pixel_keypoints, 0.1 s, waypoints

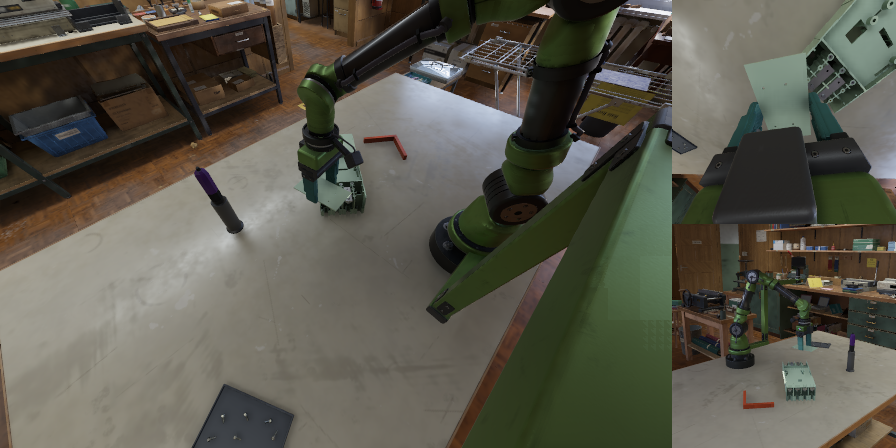R -34 -89 541, -4 59 81, 56 -66 50, 67. Camera 536, 0 -58 -81

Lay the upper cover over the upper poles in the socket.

R493368525486449522497419519
